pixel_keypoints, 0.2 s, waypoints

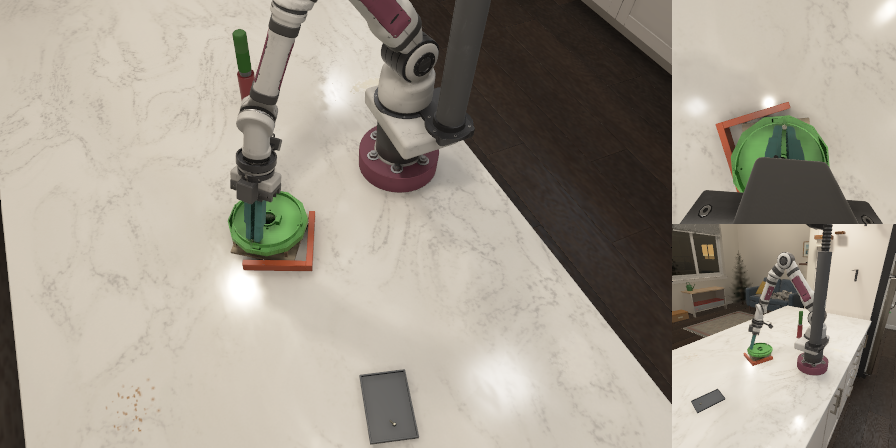R -152 17 1098, -10 78 62, -92 -31 24, 6. Camera 943, -1 -61 -80

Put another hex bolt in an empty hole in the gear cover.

R419434501423516501413510500
